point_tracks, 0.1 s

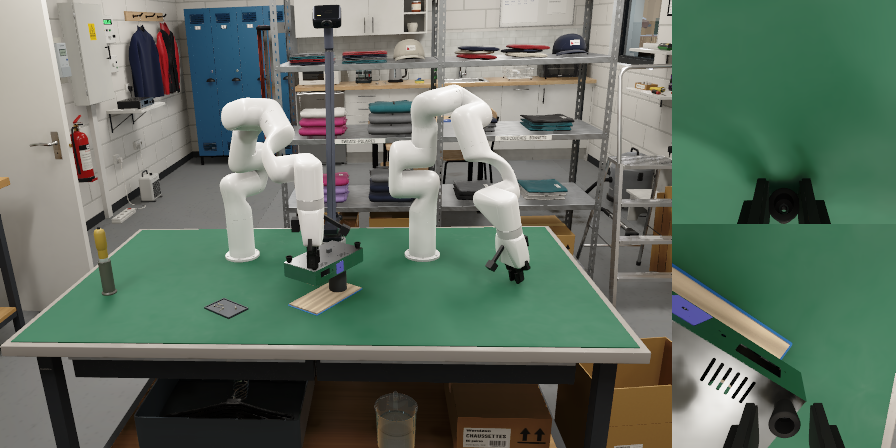R -64 95 1671, 4 95 32, -7 32 -94, 33. L 573 159 1874, 26 86 43, -51 -25 82, 19. Camera 797, -3 -95 -32
0: (310.2, 216.3, 1.633)
1: (313.3, 253.0, 1.696)
2: (311.3, 260.0, 1.646)
10: (510.1, 240.8, 1.823)
11: (510.6, 271.0, 1.890)
12: (519.8, 274.9, 1.858)

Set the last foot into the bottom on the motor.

0: (309.1, 210.7, 1.629)
1: (312.3, 247.8, 1.692)
2: (310.2, 254.6, 1.642)
10: (510.5, 235.3, 1.817)
11: (511.8, 266.3, 1.880)
12: (519.0, 269.3, 1.856)
